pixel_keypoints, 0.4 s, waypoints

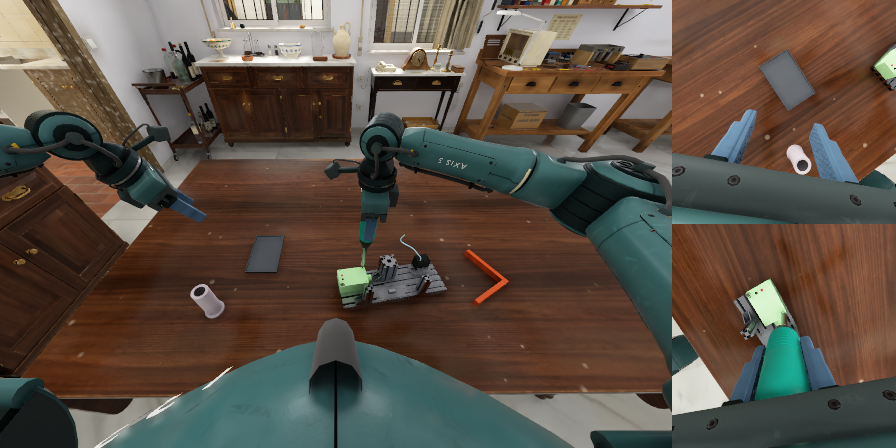R 73 9 505, 0 70 71, 9 -71 70, 36. L -315 -35 490, 30 43 85, 71 50 -50, 60. Base. Head 0 45. Camera 581, 0 -71 -71

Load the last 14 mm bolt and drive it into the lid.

R538440502531509527531500477 L298425499
